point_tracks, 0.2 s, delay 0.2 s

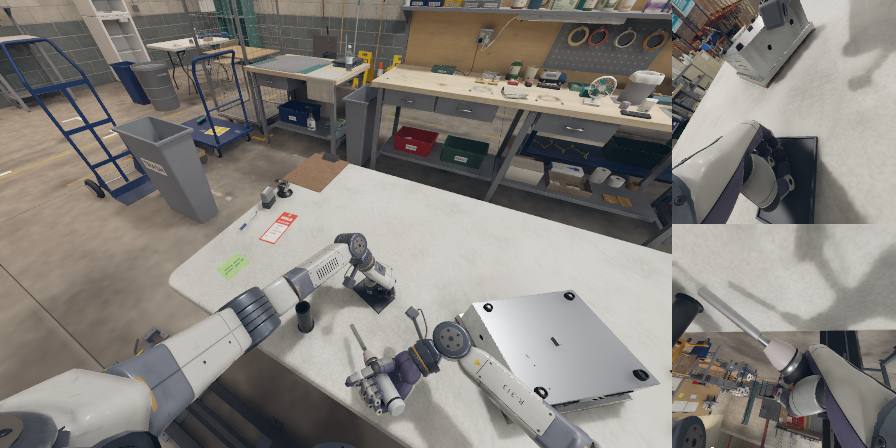R 33 328 509, -96 -1 -29, -14 90 42, 0, tips 16 41 123, 17 49 125, 6 41 75, -10 40 73, -22 38 71. L 137 227 785, 0 72 70, -97 -17 17, 0, tips 18 -39 104, 19 -55 106, 7 -43 68, -10 -40 61, -21 -39 55. Base. Camera 1467, 0 -72 -70
0: (401.8, 372.1, 0.544)
1: (351.8, 378.4, 0.505)
2: (350.2, 384.5, 0.513)
3: (0.016, 0.041, 0.123)
4: (0.017, 0.049, 0.125)
5: (0.006, 0.041, 0.075)
6: (-0.010, 0.040, 0.073)
7: (-0.022, 0.038, 0.071)
10: (383.0, 272.3, 0.702)
11: (374.7, 293.3, 0.787)
12: (381.0, 294.7, 0.783)
13: (0.018, -0.039, 0.104)
14: (0.019, -0.055, 0.106)
15: (0.007, -0.043, 0.068)
16: (-0.010, -0.040, 0.061)
17: (-0.021, -0.039, 0.055)
base: (0.000, 0.000, 0.000)

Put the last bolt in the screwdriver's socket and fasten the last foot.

0: (401.8, 371.9, 0.544)
1: (351.6, 378.3, 0.505)
2: (350.1, 384.4, 0.513)
3: (0.024, 0.072, 0.107)
4: (0.024, 0.017, 0.106)
5: (0.007, 0.041, 0.071)
6: (-0.010, 0.040, 0.066)
7: (-0.021, 0.039, 0.060)
10: (382.9, 272.7, 0.703)
11: (374.6, 293.7, 0.789)
12: (380.9, 295.1, 0.785)
13: (0.018, -0.040, 0.105)
14: (0.019, -0.053, 0.106)
15: (0.007, -0.044, 0.064)
16: (-0.010, -0.041, 0.057)
17: (-0.021, -0.040, 0.052)
